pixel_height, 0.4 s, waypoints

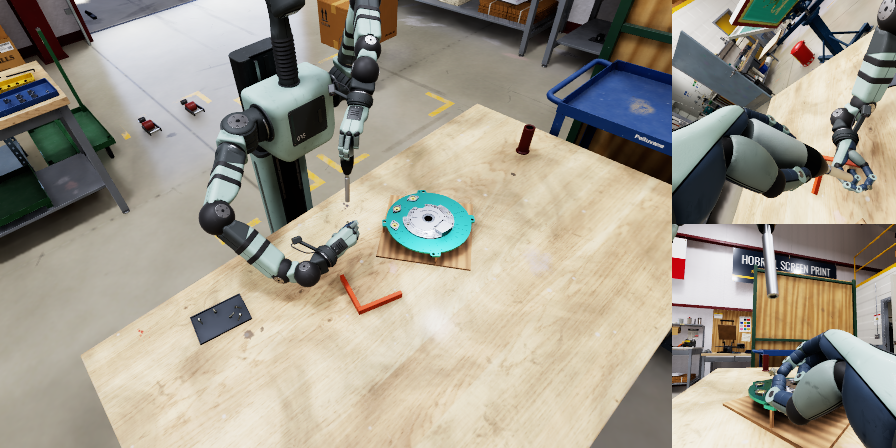R -20 866 826, 26 34 90, 79 -61 0, 0, tips 15 34 90, 16 45 91, 5 37 56, -9 35 50. L -15 632 853, -10 98 -17, 25 19 95, 27, tips 13 -19 104, 20 -59 106, 6 -58 105, -8 -36 47. Base. Camera 983, -5 72 69, 100 7 0

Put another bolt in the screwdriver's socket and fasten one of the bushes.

R348223124526507520500t501509496i502491495m500500498r500501499 L346152352500500500485t502470489i498517494m499513494r500500500 B500500500
